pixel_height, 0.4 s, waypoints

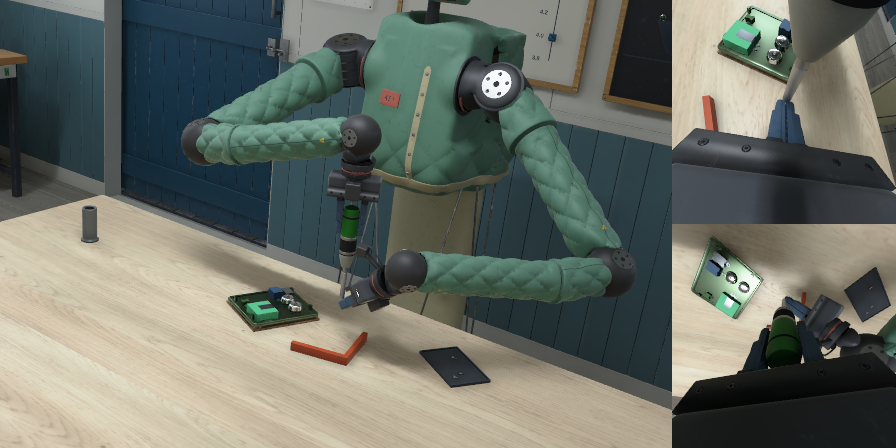R 90 638 1693, -1 100 0, 99 1 -13, 36. L 99 814 1682, -53 66 53, 72 3 69, 0. Base. Camera 898, 3 35 94, 100 -9 0

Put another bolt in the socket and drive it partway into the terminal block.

R349227261499500499490 L345302085500500500499 B500500500
